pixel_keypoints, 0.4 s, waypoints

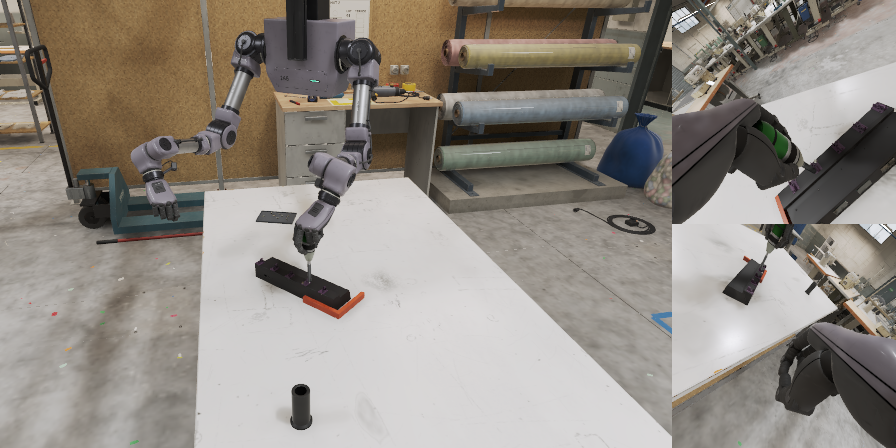R -537 -9 1524, -2 89 45, 61 37 -70, 0, tips 15 41 108, 21 49 109, 5 44 70, -11 41 62, -27 38 56. L -78 64 1324, -2 88 47, 73 -30 61, 29, tips 15 -24 124, 22 -69 126, 5 -68 126, -12 -43 56, -28 -40 51. Base. Camera 831, 2 -89 -45

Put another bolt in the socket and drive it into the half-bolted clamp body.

R330444500t501501499i500499500m500500500r500500500l500500500 L472476500476530497468535504t503472491i500515495m499515494r500500500l500500500 B500500500
